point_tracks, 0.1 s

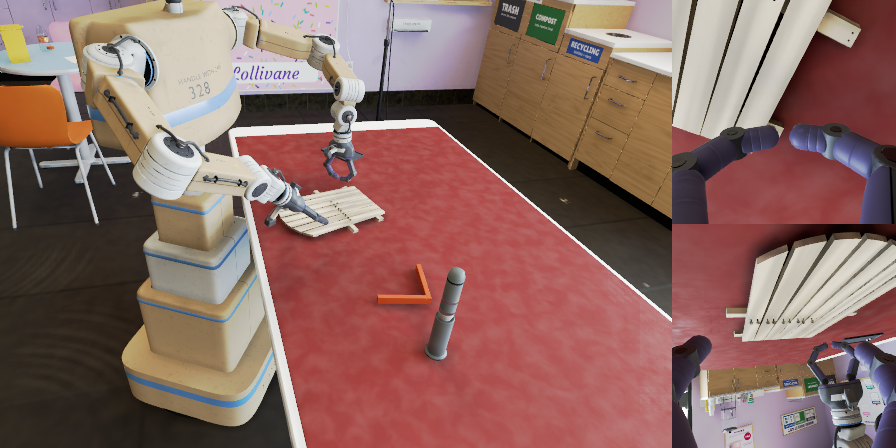R -77 -43 1227, 37 20 91, -72 -56 42, 110, tips 0 -64 146, 0 63 147. L 11 -148 1504, -5 82 56, -83 -35 43, 7, tips 0 12 130, 0 -11 131. Base. Camera 758, 6 -83 -56
0: (286.3, 196.2, 1.119)
1: (323.6, 220.4, 1.200)
2: (291.1, 194.7, 1.255)
3: (0.000, -0.064, 0.146)
4: (0.000, 0.063, 0.147)
10: (340.4, 146.4, 1.437)
11: (335.0, 177.9, 1.510)
12: (341.6, 180.3, 1.499)
13: (0.000, 0.012, 0.130)
14: (0.000, -0.011, 0.131)
base: (0.000, 0.000, 0.000)

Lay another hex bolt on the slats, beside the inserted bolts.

0: (286.4, 196.1, 1.119)
1: (323.6, 220.4, 1.200)
2: (291.1, 194.7, 1.255)
10: (339.4, 139.6, 1.488)
11: (333.6, 170.7, 1.560)
12: (340.7, 172.6, 1.552)
14: (0.000, -0.012, 0.131)
